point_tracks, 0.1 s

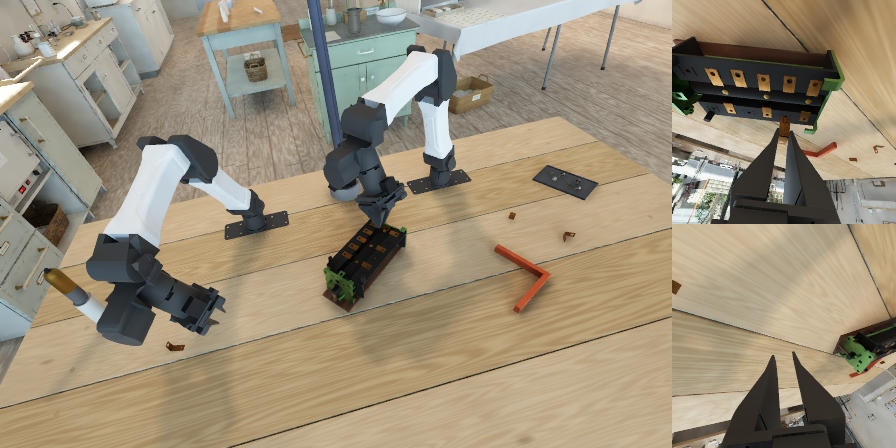R -252 194 687, 57 54 62, 42 -84 35, 22. L 104 -5 780, 41 84 36, 72 -54 44, 13. Camera 682, -11 -70 -70
0: (166.1, 291.1, 0.612)
1: (210.9, 323.7, 0.679)
2: (221.8, 305.2, 0.694)
10: (358.9, 176.9, 0.738)
11: (382.6, 217.3, 0.788)
12: (373.5, 224.8, 0.773)

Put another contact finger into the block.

0: (145.7, 296.6, 0.608)
1: (190.5, 331.5, 0.672)
2: (201.3, 312.4, 0.693)
10: (359.1, 181.6, 0.737)
11: (383.4, 220.2, 0.791)
12: (375.8, 228.0, 0.775)
